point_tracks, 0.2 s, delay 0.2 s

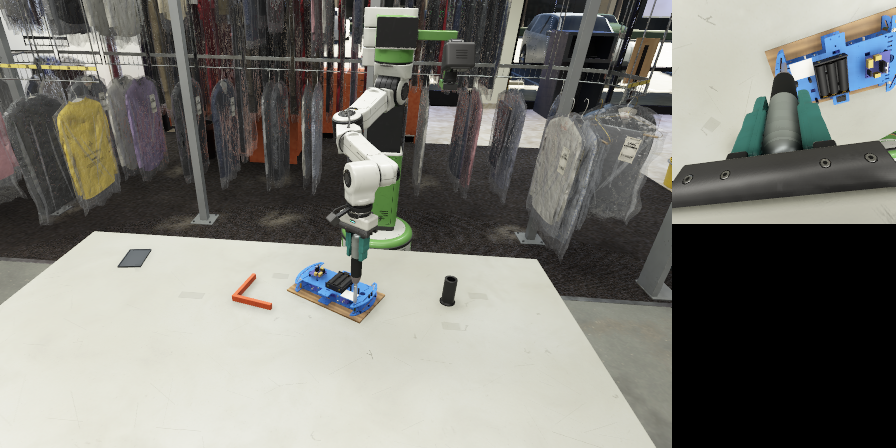R 58 80 1137, -1 89 46, -76 -31 57, 31. Base. Camera 810, 2 -89 -46
0: (357.7, 212.8, 1.081)
1: (363.4, 255.3, 1.122)
2: (348.7, 248.8, 1.151)
base: (0.000, 0.000, 0.000)

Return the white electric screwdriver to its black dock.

0: (359.0, 208.8, 1.076)
1: (360.1, 249.6, 1.126)
2: (354.3, 247.1, 1.138)
